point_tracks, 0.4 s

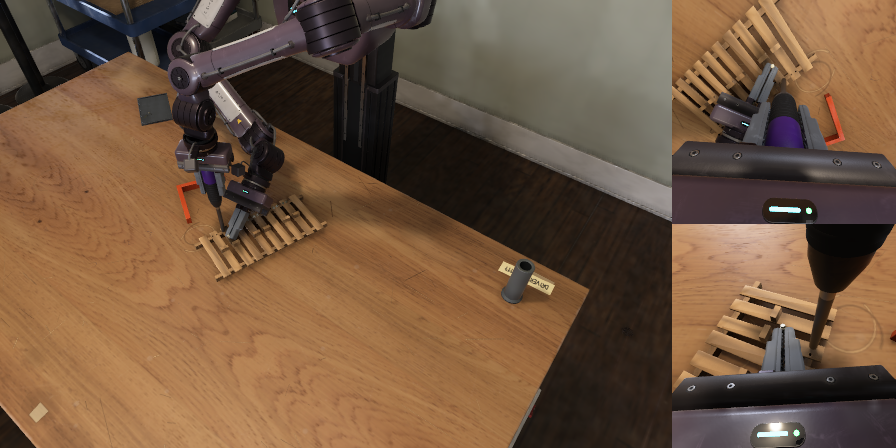R -255 23 1226, -41 91 -6, -87 -37 33, 2. L -281 -81 1137, -1 67 74, -99 -9 8, 31. Base. Camera 964, 1 -66 -75
0: (251.6, 188.2, 1.233)
1: (234.8, 234.2, 1.222)
2: (227.7, 230.9, 1.229)
10: (201.8, 146.1, 1.048)
11: (201.0, 186.4, 1.139)
12: (222.8, 188.4, 1.135)
base: (0.000, 0.000, 0.000)

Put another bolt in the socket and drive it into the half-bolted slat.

0: (251.7, 189.0, 1.236)
1: (234.9, 234.9, 1.227)
2: (228.3, 231.8, 1.233)
10: (202.1, 147.7, 1.050)
11: (207.9, 188.2, 1.141)
12: (216.5, 189.0, 1.139)
base: (0.000, 0.000, -0.001)
